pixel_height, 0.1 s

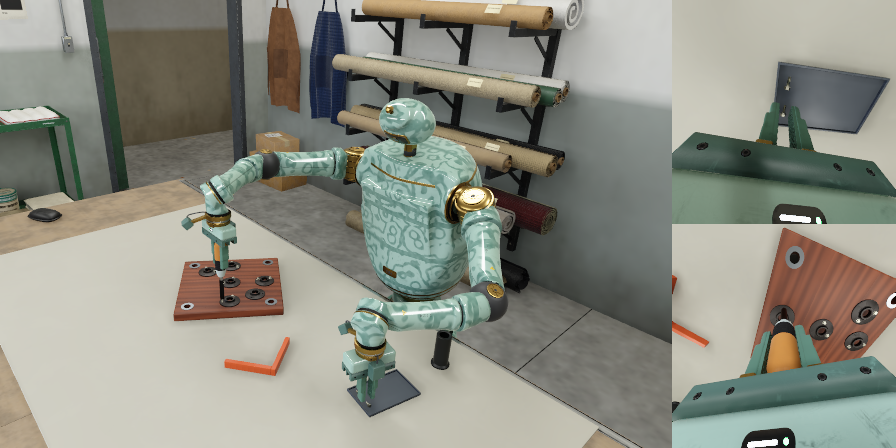R -299 703 1253, -1 100 -1, -66 0 75, 31. L 102 831 890, 1 100 0, 90 -1 43, 15. Base. Camera 863, 2 42 91, 100 -4 0

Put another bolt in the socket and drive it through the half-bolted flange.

R219261158501500499469 L366393033 B500500500
